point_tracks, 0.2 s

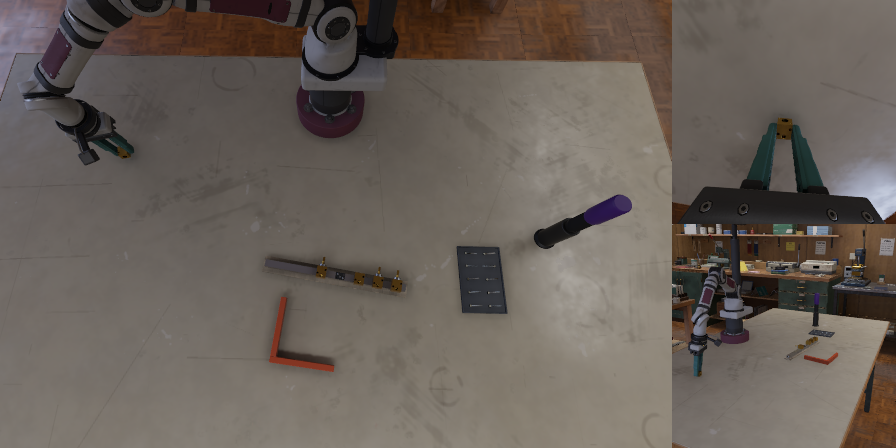R -510 -177 840, -5 17 98, -97 22 -9, 20. Camera 781, 1 -30 -95
0: (89.5, 126.5, 0.722)
1: (130.0, 147.1, 0.842)
2: (112.8, 150.5, 0.838)

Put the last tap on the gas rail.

0: (91.7, 125.4, 0.696)
1: (128.6, 147.3, 0.815)
2: (119.7, 149.6, 0.813)
